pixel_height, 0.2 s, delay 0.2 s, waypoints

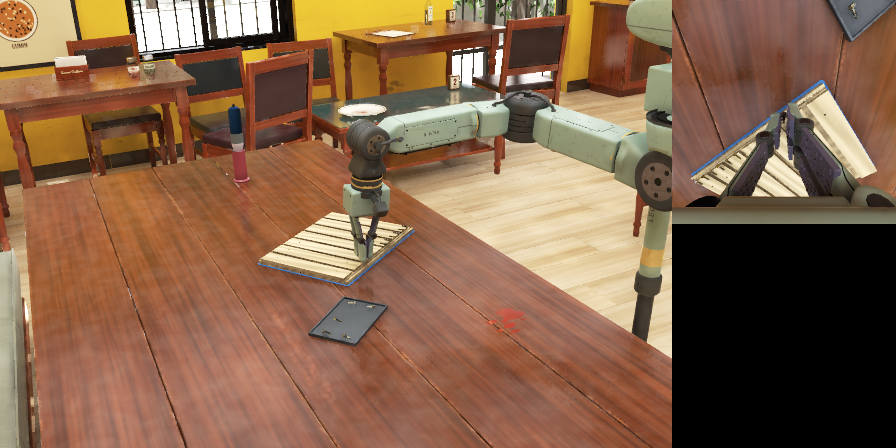R 30 636 1349, -6 100 5, -94 -4 -35, 6. Base. Camera 690, -2 39 92, 100 5 0

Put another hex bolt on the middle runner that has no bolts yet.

R367242053503443502494 B500500500
